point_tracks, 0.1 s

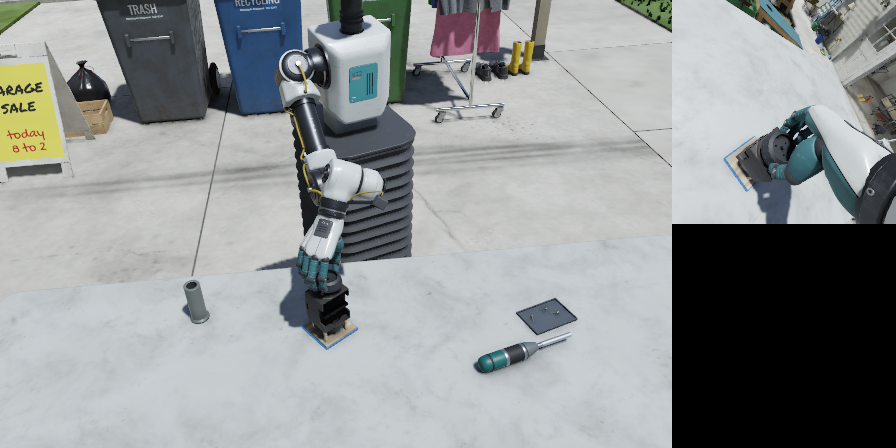R -16 118 1266, 4 82 58, -45 53 -72, 51, tips 15 14 124, 21 79 125, 4 80 125, -12 74 122, -27 76 109. Base. Camera 1750, -6 -81 -58
0: (325.1, 232.6, 1.197)
1: (334.8, 267.3, 1.292)
2: (320.1, 286.4, 1.241)
3: (0.015, 0.014, 0.124)
4: (0.021, 0.079, 0.125)
5: (0.004, 0.080, 0.125)
6: (-0.012, 0.074, 0.122)
7: (-0.027, 0.076, 0.109)
base: (0.000, 0.000, 0.000)

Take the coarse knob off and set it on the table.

0: (325.0, 230.9, 1.195)
1: (333.3, 267.7, 1.285)
2: (321.6, 282.7, 1.245)
3: (0.015, 0.022, 0.124)
4: (0.021, 0.074, 0.124)
5: (0.004, 0.078, 0.124)
6: (-0.012, 0.075, 0.122)
7: (-0.027, 0.077, 0.109)
base: (0.000, 0.000, -0.001)
